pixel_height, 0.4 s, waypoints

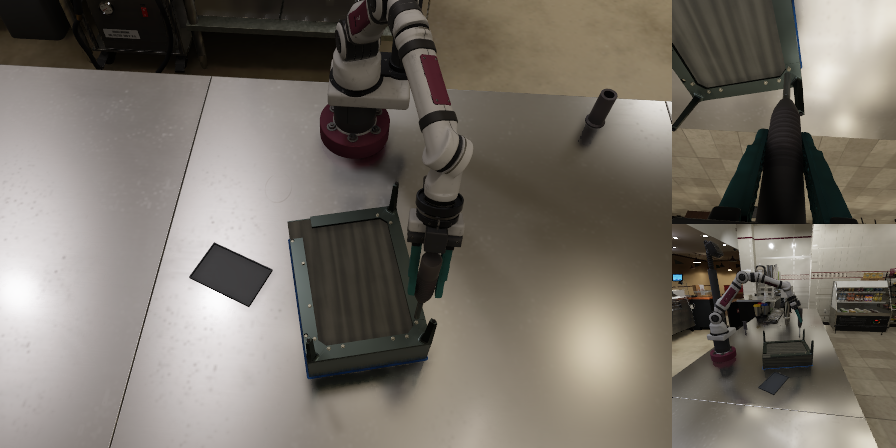R 143 863 430, -5 91 -42, 99 0 -12, 32. Camera 1108, 0 84 54, 100 0 0

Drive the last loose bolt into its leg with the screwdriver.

R425289237500500500468
